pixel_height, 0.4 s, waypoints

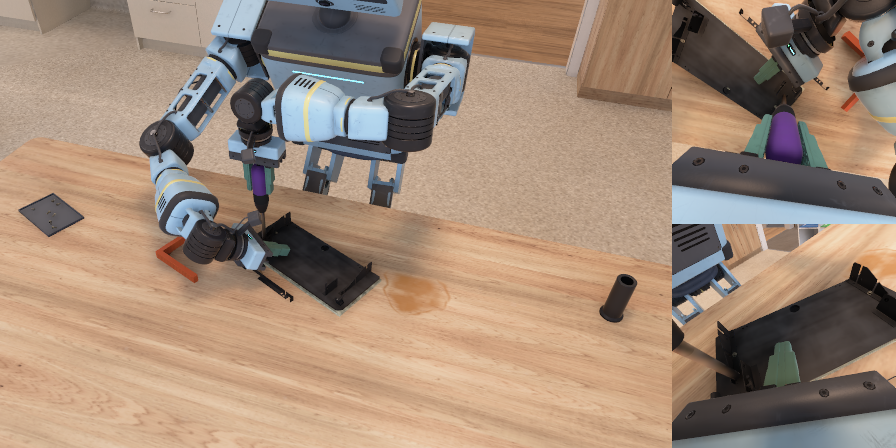R -108 910 978, 72 52 46, 54 0 -84, 0. L -155 766 1030, 0 100 0, -95 0 30, 34. Base. Camera 942, 1 65 76, 100 -1 0

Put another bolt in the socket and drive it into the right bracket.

R282249033 L259185175500500499491
